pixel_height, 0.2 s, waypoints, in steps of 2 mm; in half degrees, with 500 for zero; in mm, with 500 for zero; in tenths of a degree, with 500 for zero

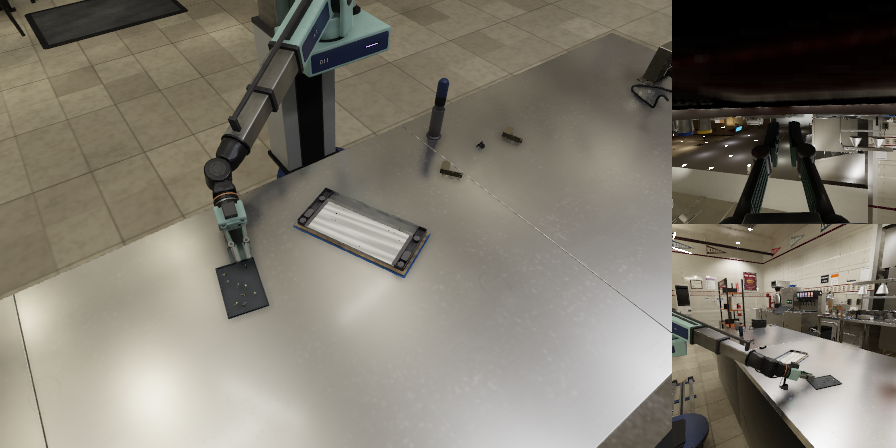R -234 854 664, 34 38 -86, 93 1 37, 11. Base. Camera 1647, -1 74 67, 100 1 0

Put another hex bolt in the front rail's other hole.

R242255395
